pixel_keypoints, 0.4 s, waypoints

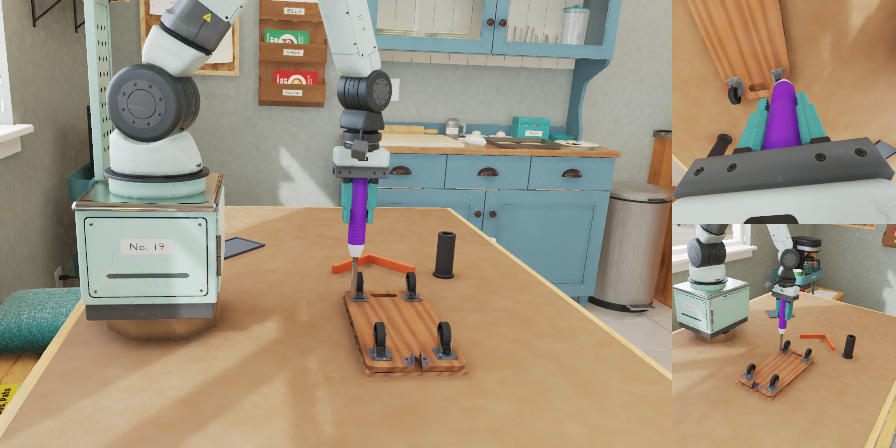R 40 -16 1107, -4 97 25, -99 -2 -11, 32. Camera 453, 4 -96 -26

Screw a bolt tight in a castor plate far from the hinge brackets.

R524392501526489500516489503
